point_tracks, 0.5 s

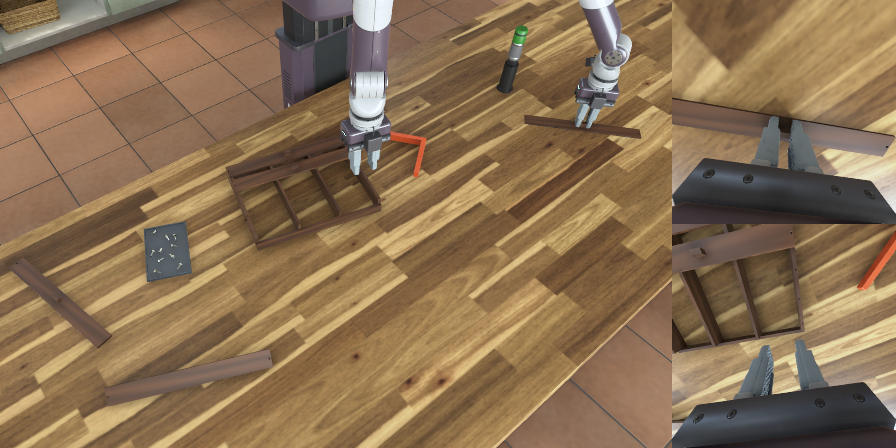R 61 -132 1232, 0 63 78, 92 -30 25, 32. L 681 -283 1538, -1 63 77, 98 15 -11, 17. Base. Camera 1022, 1 -63 -77
0: (365.0, 121.4, 1.139)
1: (351.8, 166.6, 1.226)
2: (373.0, 160.1, 1.239)
10: (598.8, 84.3, 1.445)
11: (589.5, 121.1, 1.535)
12: (575.7, 119.4, 1.540)
base: (0.000, 0.000, 0.000)

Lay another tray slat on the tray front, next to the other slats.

0: (365.0, 121.4, 1.139)
1: (351.8, 166.7, 1.226)
2: (373.1, 160.2, 1.239)
10: (603.8, 71.2, 1.415)
11: (590.8, 109.2, 1.507)
12: (583.2, 108.2, 1.509)
